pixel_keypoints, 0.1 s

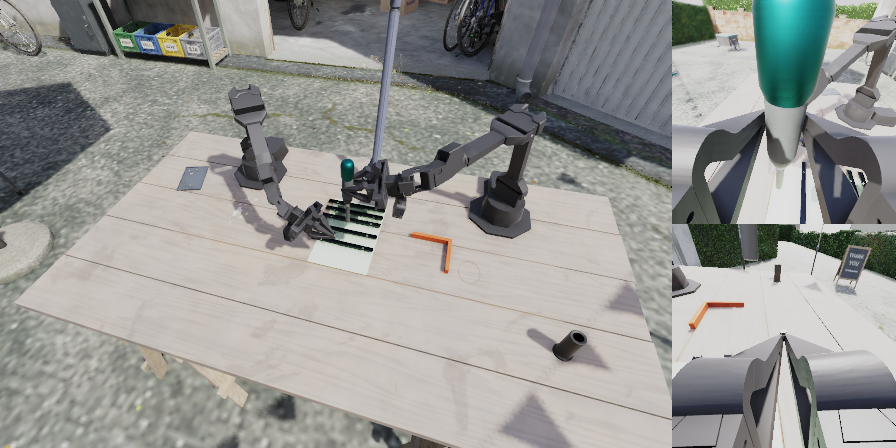R -13 35 1025, 83 54 -11, -45 55 -70, 2. L 27 -95 898, -95 8 32, 16 -72 67, 29. Camera 1683, -3 -68 -73

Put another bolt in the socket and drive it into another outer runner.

R470478500505507496503511503 L556435500511436496508451504
